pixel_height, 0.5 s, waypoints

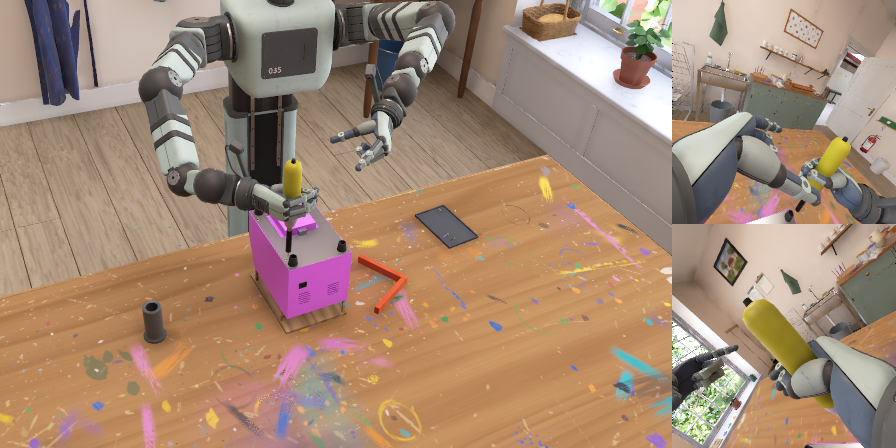R 17 855 1144, 93 -6 35, 35 4 -93, 0, tips 12 47 97, 17 38 103, 4 33 100, -10 35 101. L 74 788 1185, -84 34 -44, -46 -1 89, 61, tips 12 11 103, 13 -89 104, 5 -37 62, -8 -34 55. Base. Camera 1218, 4 63 78, 100 -7 0

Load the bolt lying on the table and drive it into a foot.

R319196353500500500501t505517489i498484491m500499499r500498499 L346152430500500500499t500500500i500500500m500500499r500500500 B500500500
